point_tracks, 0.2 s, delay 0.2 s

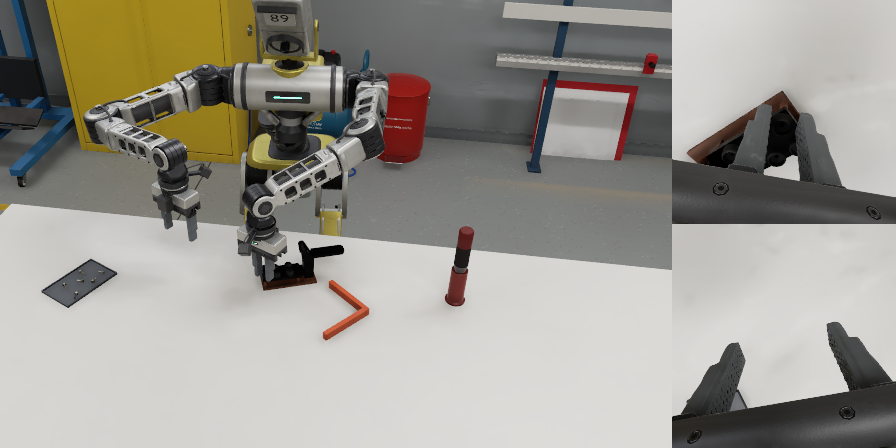R -378 13 1571, -3 81 59, 82 36 -45, 72. L -172 117 1547, -1 81 59, -84 -34 44, 23. Base. Camera 1055, 2 -81 -59
0: (173.6, 187.0, 1.500)
1: (166.1, 221.7, 1.592)
2: (193.1, 235.4, 1.551)
10: (260.4, 231.8, 1.476)
11: (256.1, 268.6, 1.557)
12: (270.2, 275.2, 1.538)
base: (0.000, 0.000, 0.000)

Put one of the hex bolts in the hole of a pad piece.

0: (158.9, 187.8, 1.494)
1: (161.8, 216.8, 1.606)
2: (169.5, 242.6, 1.524)
10: (262.9, 224.7, 1.457)
11: (256.5, 262.0, 1.536)
12: (271.8, 268.1, 1.521)
